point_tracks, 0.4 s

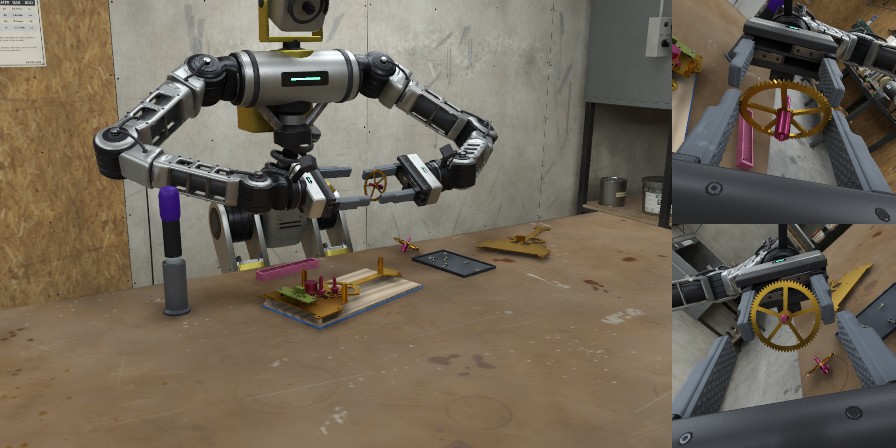R 36 -74 1366, 87 -10 48, 41 67 -61, 78. L 82 -76 1393, -89 16 -43, -42 -67 61, 64. Base. Camera 450, -1 -97 -25
0: (298.7, 189.6, 1.308)
1: (343.0, 169.5, 1.396)
2: (364.4, 201.5, 1.336)
10: (425.8, 176.9, 1.445)
11: (366.5, 171.8, 1.419)
12: (385.4, 198.6, 1.368)
base: (0.000, 0.000, 0.000)

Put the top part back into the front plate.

0: (299.0, 189.5, 1.309)
1: (343.2, 169.5, 1.397)
2: (364.6, 201.5, 1.337)
10: (425.2, 176.7, 1.444)
11: (367.0, 172.9, 1.416)
12: (383.5, 196.4, 1.370)
base: (0.000, 0.000, -0.001)
